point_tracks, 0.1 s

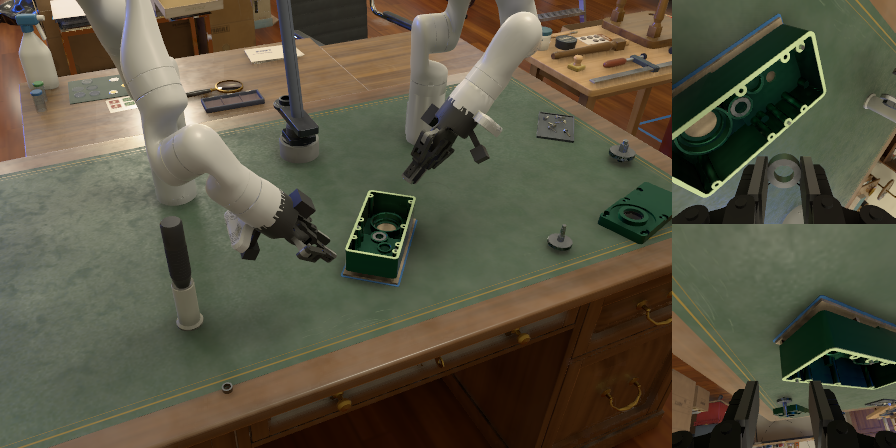R -26 37 1101, 61 44 66, -29 -65 70, 33. L 155 -104 1214, -59 77 24, -48 -9 -87, 21. Camera 829, 0 -80 -60
0: (274.1, 213.3, 1.021)
1: (324.2, 254.5, 1.083)
2: (315.9, 234.0, 1.119)
10: (454.6, 119.1, 1.185)
11: (411.1, 167.6, 1.197)
12: (419.0, 171.1, 1.232)

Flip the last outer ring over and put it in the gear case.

0: (262.1, 229.3, 0.993)
1: (305.2, 278.4, 1.056)
2: (298.6, 256.3, 1.093)
10: (446.4, 121.2, 1.177)
11: (409.0, 173.8, 1.206)
12: (413.0, 174.3, 1.223)
